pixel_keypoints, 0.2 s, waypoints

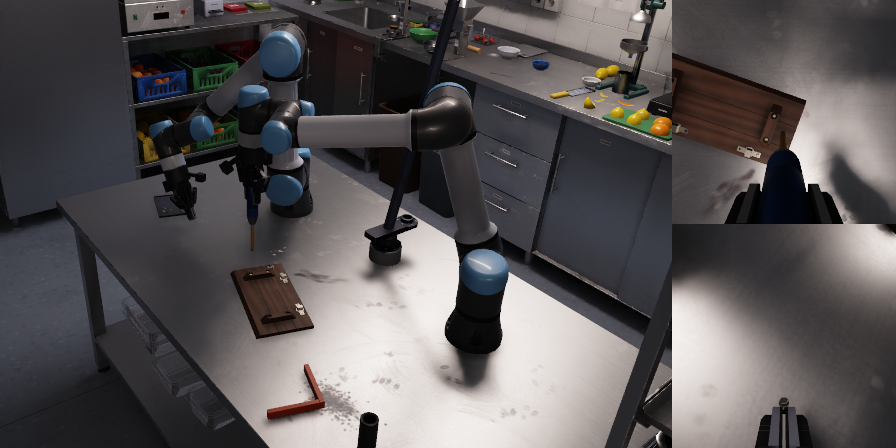R -469 -38 2178, 29 94 18, -34 28 -90, 2. L -228 -83 1851, -6 87 49, -64 -42 65, 32. Camera 1892, 5 -87 -50

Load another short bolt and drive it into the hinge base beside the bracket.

R352448484370498470368499475 L416392499412448498421457501
